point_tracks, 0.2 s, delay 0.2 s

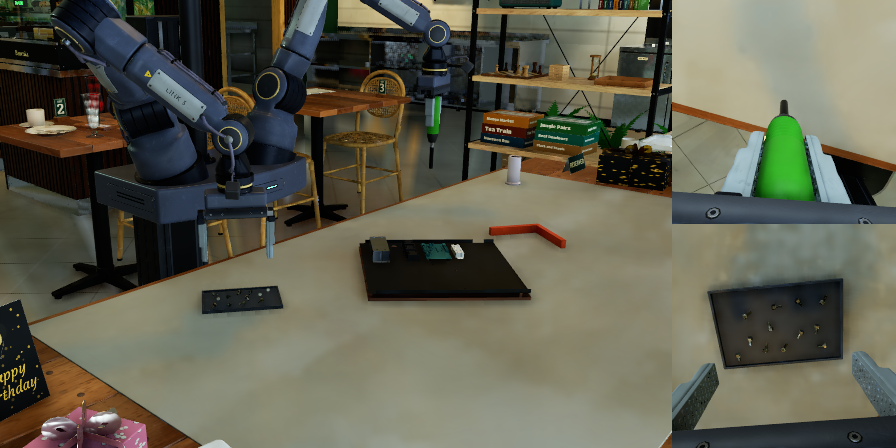R -185 54 1330, -1 95 30, -98 4 -17, 110. L 256 -273 1873, 0 95 30, -50 26 -83, 32. Base. Camera 546, 1 -95 -30
0: (234.3, 189.7, 1.293)
1: (270.8, 249.8, 1.341)
2: (201.3, 253.4, 1.318)
10: (433.7, 73.5, 1.837)
11: (427.9, 121.0, 1.852)
12: (435.4, 118.3, 1.894)
base: (0.000, 0.000, 0.000)

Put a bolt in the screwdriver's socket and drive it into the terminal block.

0: (238.8, 190.2, 1.302)
1: (274.8, 249.9, 1.350)
2: (205.8, 253.5, 1.327)
10: (425.6, 78.1, 1.753)
11: (421.3, 126.8, 1.781)
12: (425.7, 125.8, 1.796)
